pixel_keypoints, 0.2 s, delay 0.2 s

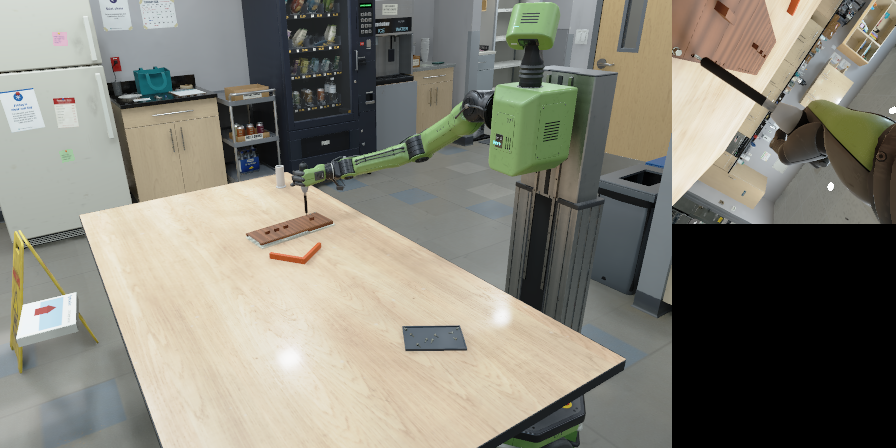R -176 -177 1974, -90 -9 42, -42 40 -81, 0, tips 35 64 103, 20 37 68, 6 36 68, -9 33 62. Base. Camera 778, -4 -92 -40

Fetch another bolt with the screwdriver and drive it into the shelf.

R481433500455430500453433500t499502499i501507490m499510489r498511491 B500500500
